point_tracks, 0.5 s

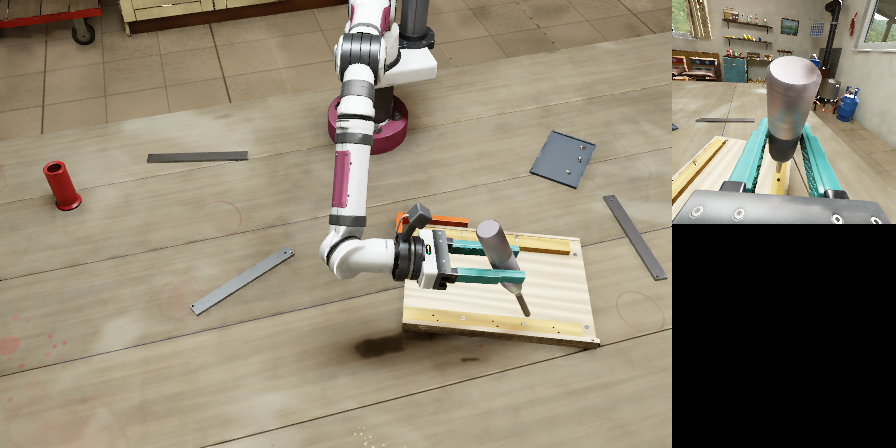R 255 58 943, 100 6 7, 0 74 -68, 36. Camera 1668, 0 -67 -74
0: (429.7, 258.0, 0.934)
1: (508.3, 248.3, 0.961)
2: (515.4, 278.4, 0.924)

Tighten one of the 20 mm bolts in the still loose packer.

0: (457.2, 200.2, 0.961)
1: (531.4, 216.0, 0.984)
2: (532.8, 225.9, 0.971)
